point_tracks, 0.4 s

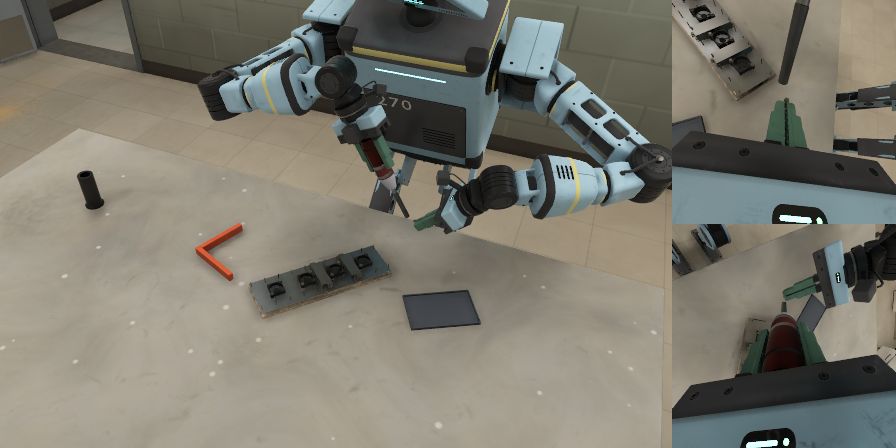R 96 -130 1222, 46 80 39, 70 -6 -71, 36. L 193 0 1286, -66 35 67, 40 -58 71, 2. Base. Camera 921, 0 -77 -64
0: (354.7, 114.3, 1.175)
1: (369.7, 164.6, 1.242)
2: (389.5, 161.1, 1.202)
10: (462.6, 202.9, 1.206)
11: (421.4, 220.1, 1.293)
12: (418.6, 225.7, 1.278)
base: (0.000, 0.000, 0.000)

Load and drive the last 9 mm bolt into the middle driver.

0: (354.7, 113.8, 1.175)
1: (371.4, 163.8, 1.238)
2: (387.8, 160.9, 1.205)
10: (459.8, 200.4, 1.205)
11: (418.7, 218.1, 1.292)
12: (416.1, 223.2, 1.278)
